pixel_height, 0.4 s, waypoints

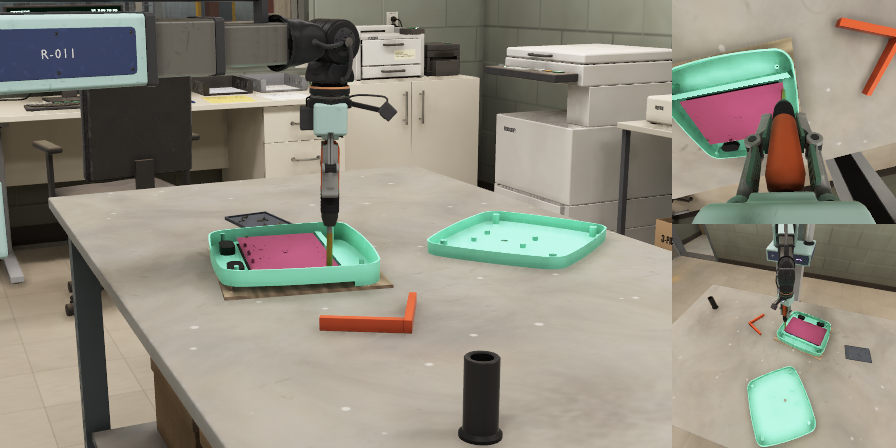R -14 305 1536, -2 100 -1, 6 -1 -100, 30. Base. Camera 473, 0 23 97, 100 1 0

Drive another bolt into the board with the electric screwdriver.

R328186166504501500490 B500500500
